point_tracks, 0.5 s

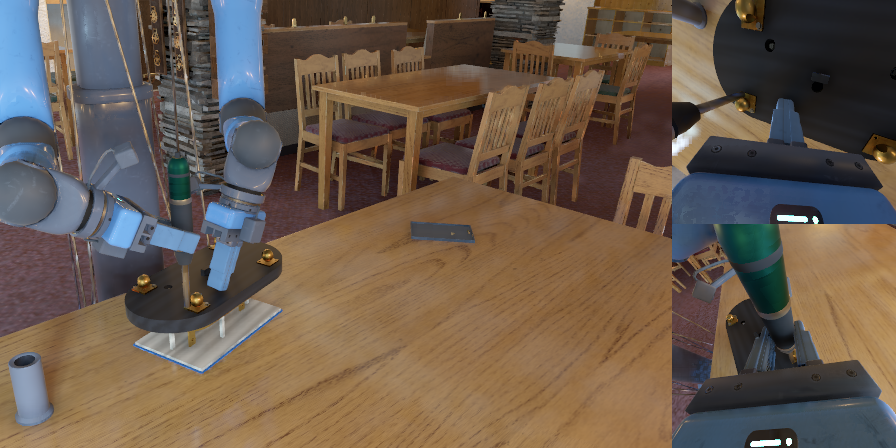R -219 19 868, 66 25 71, 64 31 -71, 30. L -186 90 964, -28 95 12, 43 1 90, 0. Base. Camera 573, 3 -92 -38
0: (102.8, 214.8, 0.783)
1: (173.4, 230.8, 0.885)
2: (189.3, 242.3, 0.850)
10: (237.7, 207.4, 0.949)
11: (221.4, 279.2, 0.973)
12: (213.7, 280.1, 0.955)
base: (0.000, 0.000, 0.000)

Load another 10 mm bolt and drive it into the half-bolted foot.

0: (101.4, 207.9, 0.778)
1: (177.2, 226.7, 0.871)
2: (183.8, 231.2, 0.857)
10: (238.0, 218.7, 0.957)
11: (221.7, 289.3, 0.982)
12: (214.1, 290.5, 0.964)
base: (0.000, 0.000, 0.001)
